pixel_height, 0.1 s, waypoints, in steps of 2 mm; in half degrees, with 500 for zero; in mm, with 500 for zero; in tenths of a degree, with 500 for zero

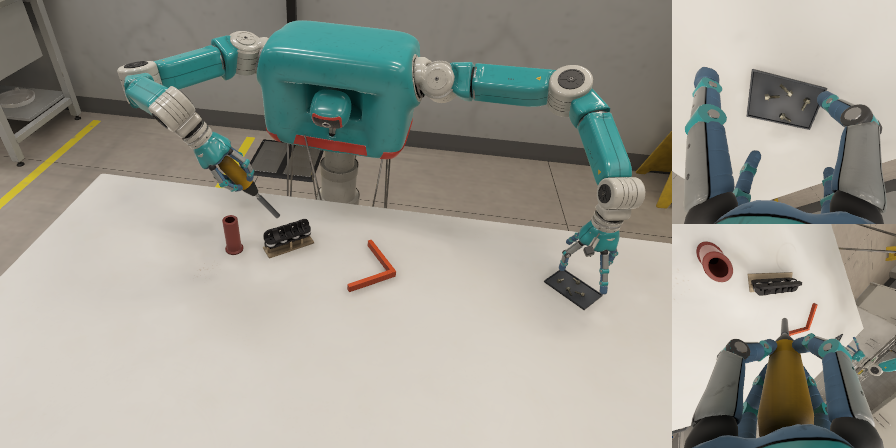R -203 638 913, 57 82 2, 79 -55 -28, 28, tips 0 -19 123, 21 0 122, 0 22 122, -21 0 122. L 615 810 828, 0 100 0, -100 0 -9, 91, tips 0 54 124, 85 0 117, 0 -50 125, -82 0 119. Base. Camera 1649, 1 64 77, 100 -2 0

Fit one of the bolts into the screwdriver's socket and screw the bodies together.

R244183503500500481485t500526484i466500476m501465478r534500475 L584266419500471500490t500493499i498500501m500507498r503500501 B500500500
